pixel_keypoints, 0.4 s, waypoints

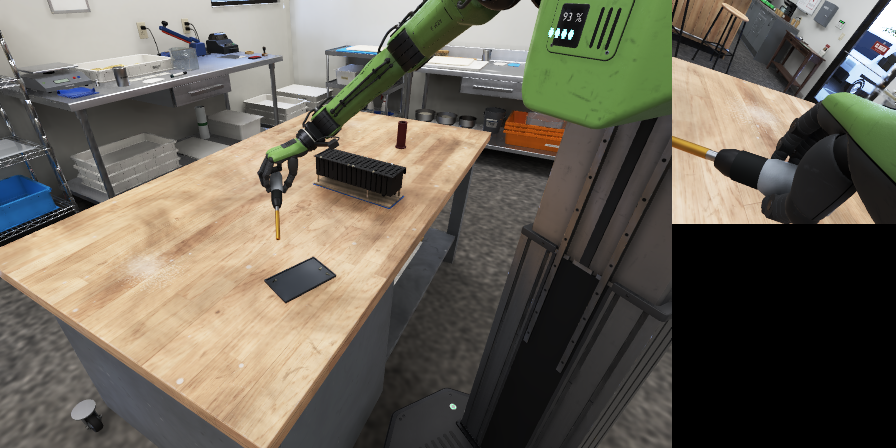R -163 -100 1008, -27 88 39, -89 -7 -45, 27, tips 16 24 124, 24 67 126, 7 64 125, -10 43 55. Base. Camera 606, 0 -84 -54

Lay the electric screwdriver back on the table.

R451405530447470508436465527t502521494i498488497m500495499r500500500 B500500500
